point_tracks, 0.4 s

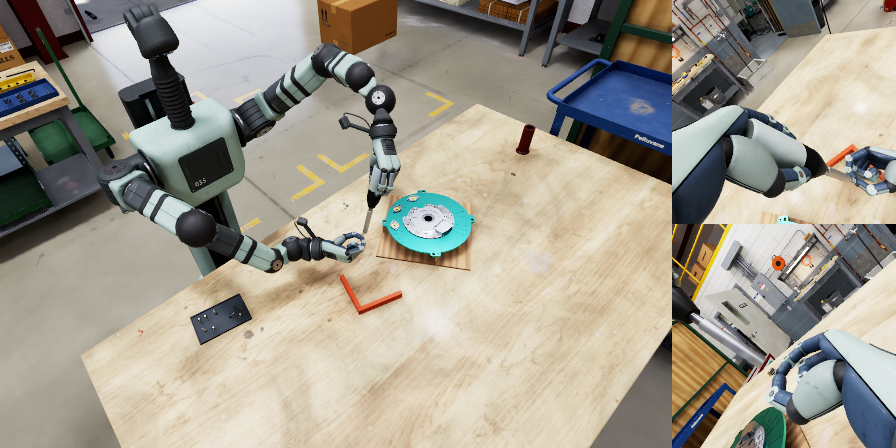R 75 35 1108, 85 -49 17, 48 62 -62, 0, tips 15 34 90, 17 45 91, 5 38 53, -8 36 47. L 97 -88 994, -18 77 61, -38 -63 68, 27, tips 13 -19 104, 20 -58 105, 5 -58 105, -8 -36 47. Base. Camera 983, -7 -69 -72
0: (324.4, 258.6, 1.088)
1: (361.0, 233.6, 1.114)
2: (364.9, 238.3, 1.102)
3: (0.015, 0.034, 0.090)
4: (0.017, 0.045, 0.091)
5: (0.005, 0.038, 0.053)
6: (-0.008, 0.036, 0.047)
10: (388.2, 142.0, 0.921)
11: (370.9, 181.1, 1.010)
12: (379.7, 192.1, 0.978)
13: (0.013, -0.019, 0.104)
14: (0.020, -0.058, 0.105)
15: (0.005, -0.058, 0.105)
16: (-0.008, -0.036, 0.047)
base: (0.000, 0.000, 0.000)

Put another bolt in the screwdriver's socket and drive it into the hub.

0: (324.4, 258.5, 1.088)
1: (360.9, 233.4, 1.115)
2: (364.9, 238.3, 1.102)
3: (0.017, 0.044, 0.085)
4: (0.017, 0.035, 0.084)
10: (386.5, 144.8, 0.931)
11: (370.6, 185.1, 1.015)
12: (376.5, 192.5, 0.993)
13: (0.015, -0.048, 0.094)
14: (0.019, -0.045, 0.101)
15: (0.004, -0.043, 0.099)
